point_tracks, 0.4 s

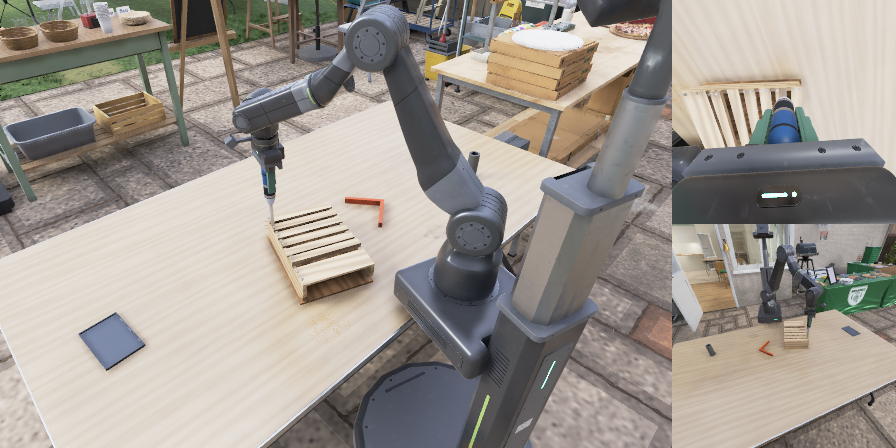R -182 -106 1232, -1 80 60, -44 -55 71, 32. Base. Camera 1645, 0 -79 -61
0: (264.6, 144.3, 1.160)
1: (271.4, 188.7, 1.214)
2: (265.0, 179.5, 1.250)
base: (0.000, 0.000, 0.000)

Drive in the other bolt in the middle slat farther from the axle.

0: (264.3, 143.4, 1.159)
1: (269.4, 185.1, 1.224)
2: (266.9, 181.5, 1.238)
